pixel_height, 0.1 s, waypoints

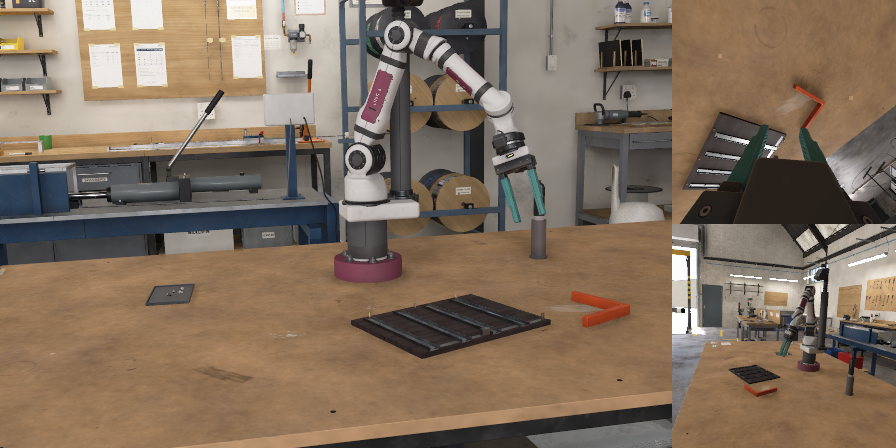R 402 261 1493, 19 92 -35, 81 -35 -47, 45. Camera 447, -1 18 98, 100 3 0

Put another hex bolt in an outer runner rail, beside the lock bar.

R506223176490513497496
